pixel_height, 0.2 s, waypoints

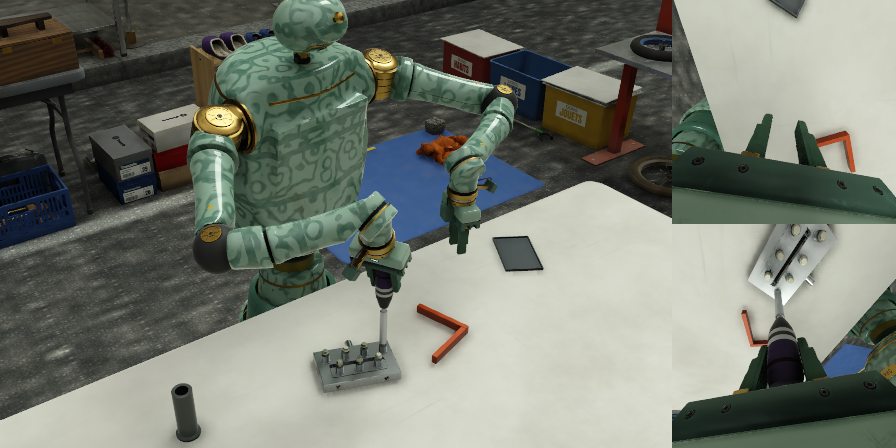R 89 931 1242, 15 94 30, -89 0 45, 37. L 274 1009 1493, 0 100 0, 30 0 -95, 32. Base. Camera 1132, -1 54 84, 100 1 0

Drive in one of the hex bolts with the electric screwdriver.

R384282198501500501490 L456243124500500500500 B500500500
